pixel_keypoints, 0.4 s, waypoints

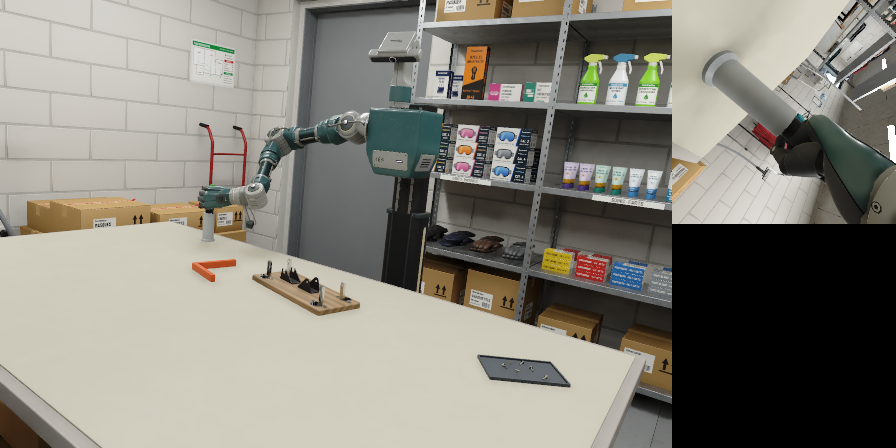R -483 -87 1856, -67 -13 73, -74 19 -65, 0, tips 35 63 103, 20 37 68, 6 36 68, -9 32 65, -21 30 64. Base. Camera 420, 9 -98 -18

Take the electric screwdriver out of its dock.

R383466498370461501363462497t499501499i501509489m499507489r499508484l500509482 B500500500
